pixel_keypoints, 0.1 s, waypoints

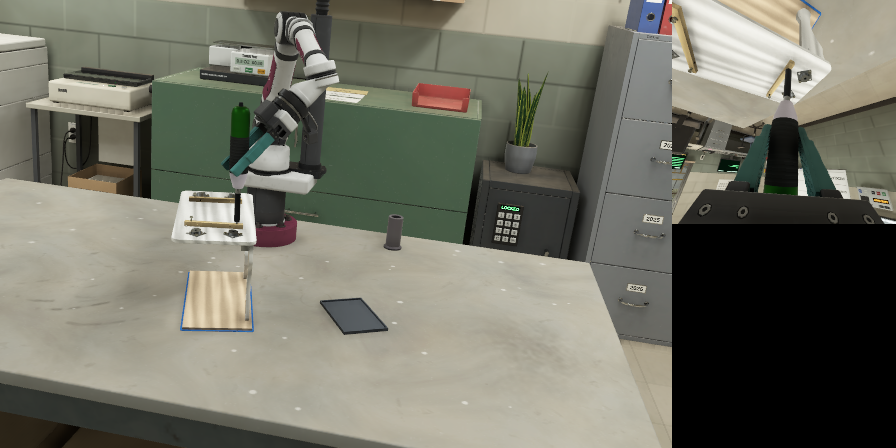R -193 -108 1375, -68 73 -12, 49 32 -81, 36. Camera 669, 9 -94 -32

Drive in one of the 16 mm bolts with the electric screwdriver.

R441346500394412490398416511
